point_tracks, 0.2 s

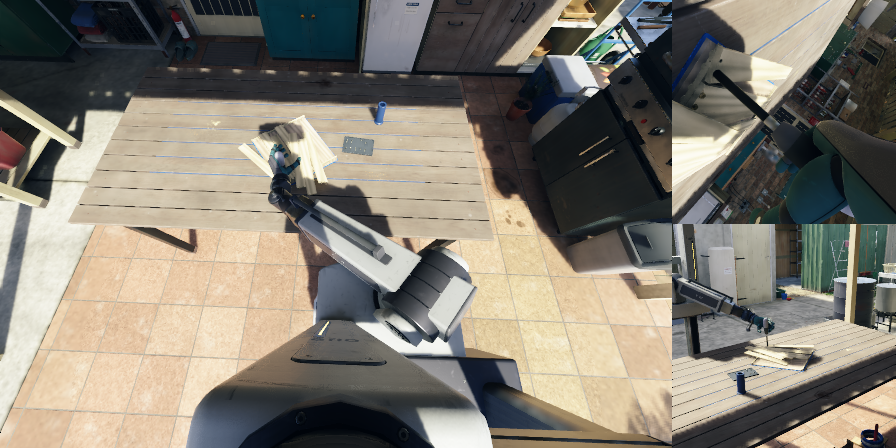R -183 -272 893, 49 -75 44, -87 -41 28, 48, tips 22 11 125, 22 67 120, 4 81 123, -12 91 123, -28 96 101. Base. Camera 884, 0 -36 -93
0: (270.5, 174.6, 0.840)
1: (296.1, 157.6, 0.883)
2: (282.2, 152.1, 0.902)
3: (0.022, 0.011, 0.125)
4: (0.022, 0.067, 0.120)
5: (0.004, 0.081, 0.123)
6: (-0.012, 0.091, 0.123)
7: (-0.028, 0.096, 0.101)
base: (0.000, 0.000, 0.000)

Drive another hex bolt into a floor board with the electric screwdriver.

0: (270.5, 174.6, 0.840)
1: (291.1, 155.6, 0.890)
2: (287.0, 154.0, 0.896)
3: (0.032, 0.063, 0.105)
4: (0.020, 0.032, 0.076)
5: (0.005, 0.029, 0.077)
6: (-0.009, 0.026, 0.074)
7: (-0.020, 0.031, 0.075)
